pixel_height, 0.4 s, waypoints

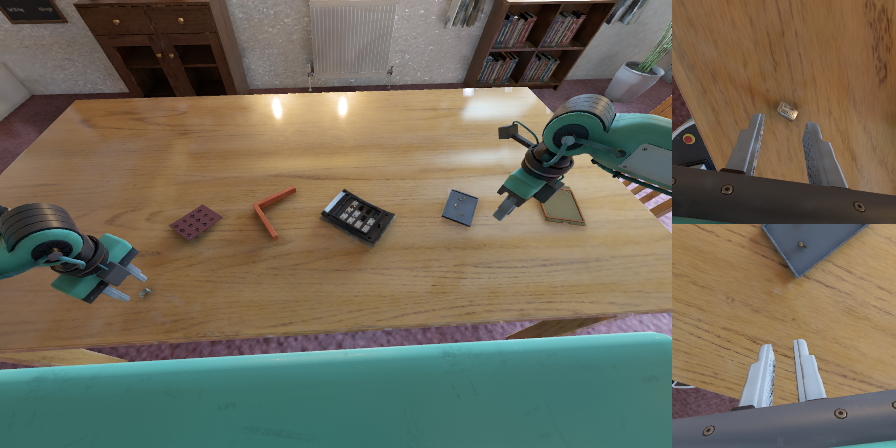R 365 437 349, 0 100 0, 82 0 57, 18. L -433 517 210, -6 100 3, 35 -1 94, 36. Base. Head -3 54. Camera 571, 0 81 58, 100 0 0

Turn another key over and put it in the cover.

R503210133500500500500 L138288034501548502500
